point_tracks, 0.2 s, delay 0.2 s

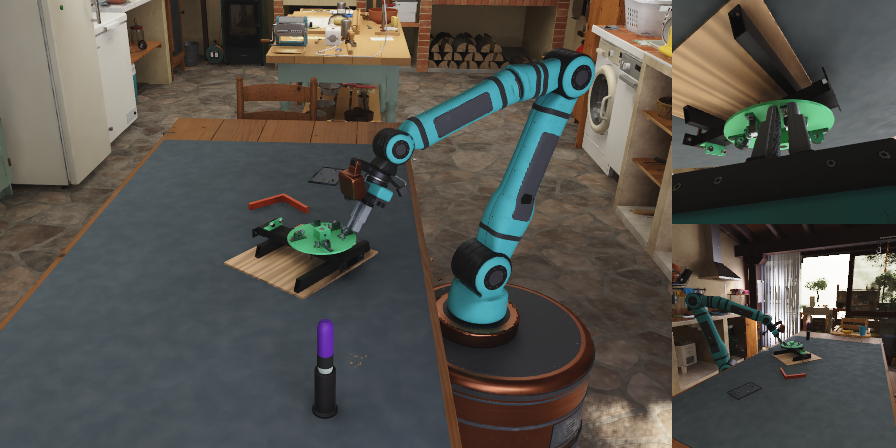R 47 4 1729, -43 90 11, 55 36 -76, 10. Base. Camera 846, 1 -90 -43
0: (374.0, 182.3, 1.716)
1: (350.1, 222.6, 1.740)
2: (356.8, 226.8, 1.718)
base: (0.000, 0.000, 0.000)

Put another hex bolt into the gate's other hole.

0: (375.7, 174.4, 1.741)
1: (349.3, 210.6, 1.782)
2: (353.0, 215.6, 1.753)
